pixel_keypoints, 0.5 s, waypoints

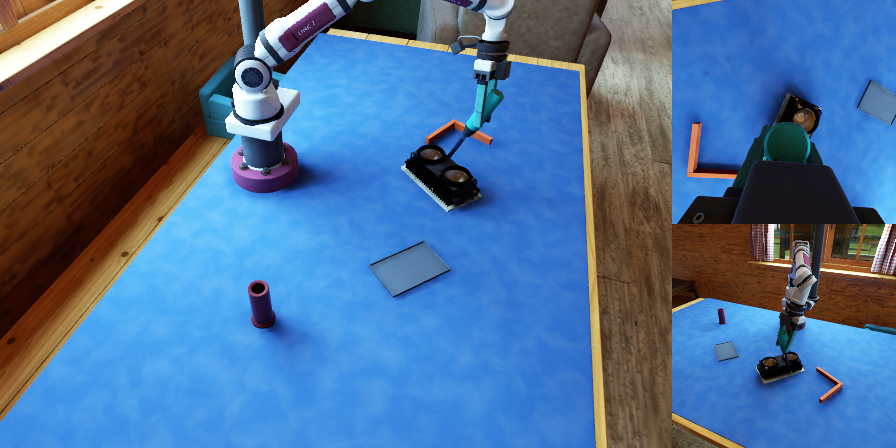R 340 -242 1141, 2 86 51, -64 40 -65, 33. Camera 814, 0 -71 -71

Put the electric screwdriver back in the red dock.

R654261495649338486644342505
